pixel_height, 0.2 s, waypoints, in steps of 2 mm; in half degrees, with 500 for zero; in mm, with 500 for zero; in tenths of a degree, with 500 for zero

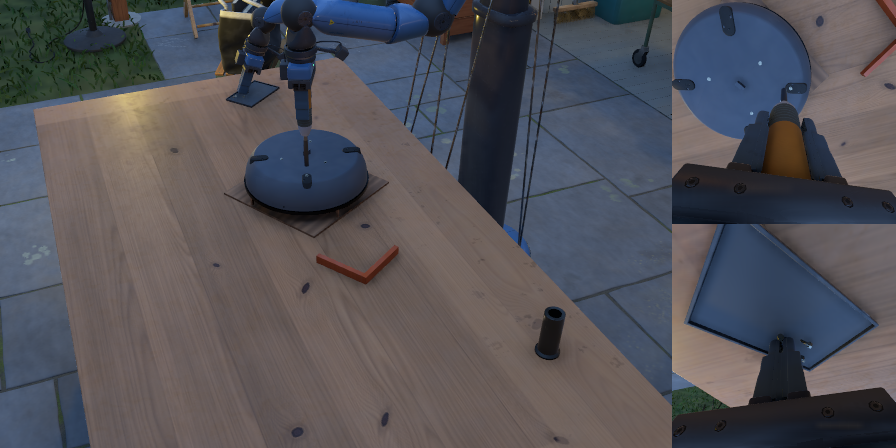R -293 1076 2181, -34 94 -9, 27 0 -96, 2. L -79 826 1568, 1 100 0, -10 0 -100, 34. Base. Camera 1855, -1 59 81, 100 1 0

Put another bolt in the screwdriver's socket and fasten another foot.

R242088389500500500498 L303108515500500500488 B500500500
